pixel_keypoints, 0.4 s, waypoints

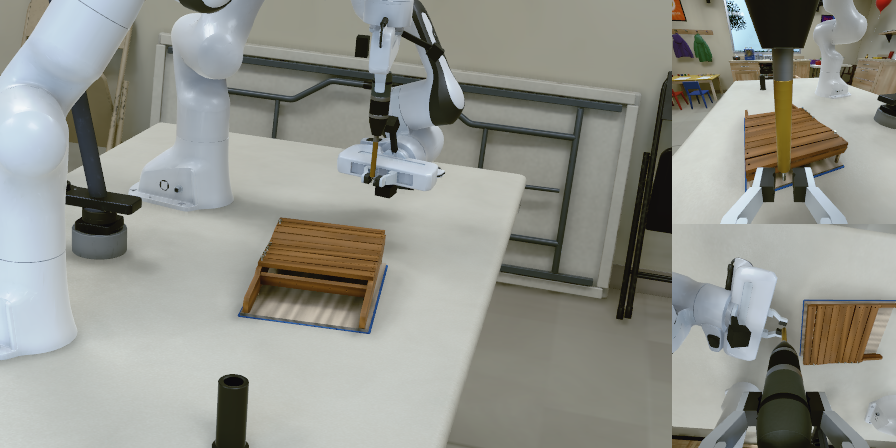R 84 -262 1968, -8 94 34, -14 33 -93, 37. L 73 -86 2042, -44 34 -83, -89 -22 39, 14. Camera 751, 8 -94 -34

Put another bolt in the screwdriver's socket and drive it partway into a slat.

R547189497543285488542288505 L562404503530428503546434503
